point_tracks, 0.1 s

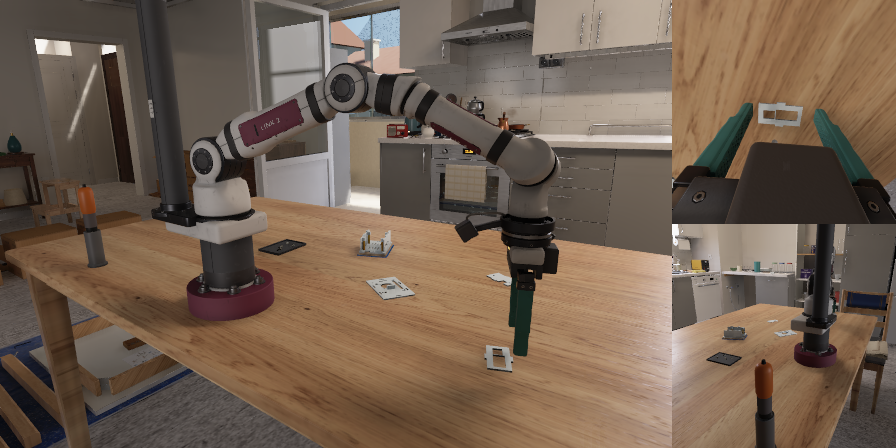R 265 158 649, 2 97 25, -29 25 -93, 74. Camera 372, -3 -97 -25
0: (523.3, 252.8, 0.619)
1: (513.9, 316.8, 0.693)
2: (519.9, 347.3, 0.605)

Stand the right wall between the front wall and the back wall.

0: (528.3, 261.0, 0.621)
1: (517.4, 328.7, 0.680)
2: (521.4, 348.7, 0.624)
